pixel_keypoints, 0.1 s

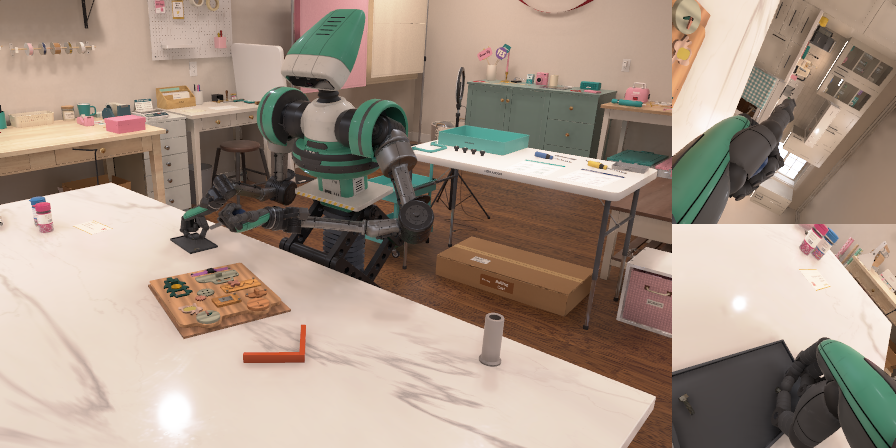R -466 53 1955, -6 94 35, -96 -15 24, 0, tips 18 39 106, 19 52 108, 6 44 66, -10 42 59, -21 41 53. L -283 -63 1476, -65 -66 -38, 47 -74 48, 0, tips 65 -95 80, 22 -37 73, 5 -36 73, -11 -30 66, -28 -39 71. Base. Camera 713, 2 -94 -34

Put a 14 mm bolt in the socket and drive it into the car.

R357468499361520499355519499t500502499i500498499m500501499r500500500l501499501 L419507500388456500384465500t500499500i500498495m500498495r500499495l500499497
